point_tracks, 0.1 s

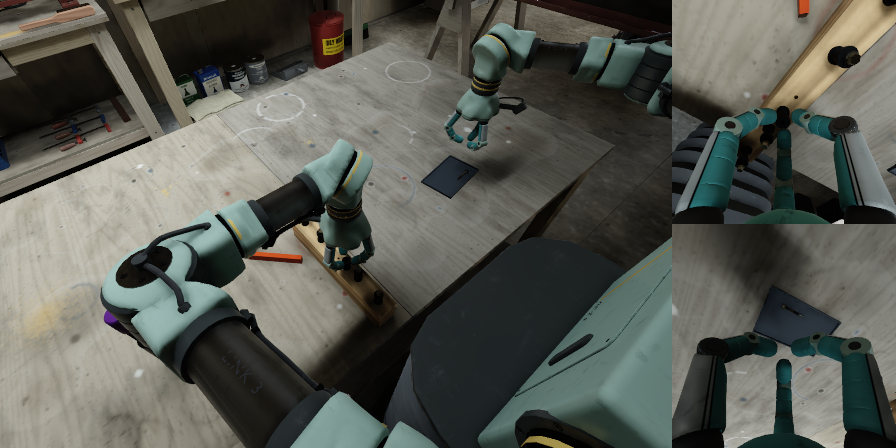R 344 -214 859, 4 62 78, -73 55 -40, 18, tips 0 -17 132, 15 9 132, -15 8 133. L 21 69 669, 5 62 78, -29 -74 60, 21, tips 0 19 147, 16 -9 147, -16 -9 147. Base. Camera 661, -5 -62 -78
0: (479.1, 100.3, 0.765)
1: (469.5, 138.7, 0.867)
2: (461.1, 145.3, 0.852)
3: (0.000, -0.017, 0.132)
4: (0.015, 0.009, 0.132)
5: (-0.015, 0.008, 0.133)
10: (343.7, 219.9, 0.575)
11: (342.2, 248.6, 0.682)
12: (348.4, 264.6, 0.657)
13: (0.000, 0.019, 0.147)
14: (0.016, -0.009, 0.147)
15: (-0.016, -0.009, 0.147)
base: (0.000, 0.000, 0.000)

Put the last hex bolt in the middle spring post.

0: (474.6, 116.2, 0.800)
1: (464.5, 152.5, 0.899)
2: (459.1, 156.8, 0.889)
3: (0.000, -0.011, 0.129)
4: (0.008, 0.004, 0.127)
5: (-0.007, 0.004, 0.127)
10: (335.9, 216.0, 0.552)
11: (340.9, 244.9, 0.659)
12: (344.4, 258.5, 0.640)
13: (0.000, 0.015, 0.147)
14: (0.011, -0.007, 0.146)
15: (-0.011, -0.007, 0.146)
